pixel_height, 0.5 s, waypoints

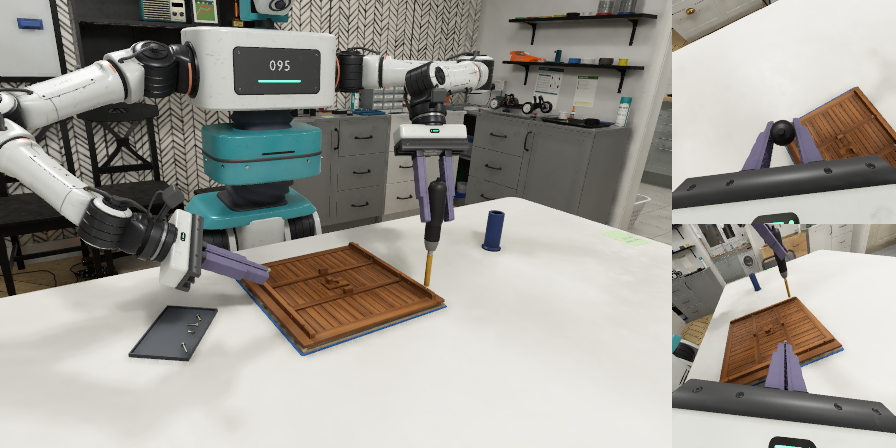R -121 367 720, 80 48 36, 19 38 -91, 2. L 194 272 791, 9 87 -48, -98 0 -18, 34. Base. Camera 457, 1 35 94, 100 -3 0

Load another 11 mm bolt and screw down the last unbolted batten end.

R279261104472481451498 L435218179500499500466 B500500500
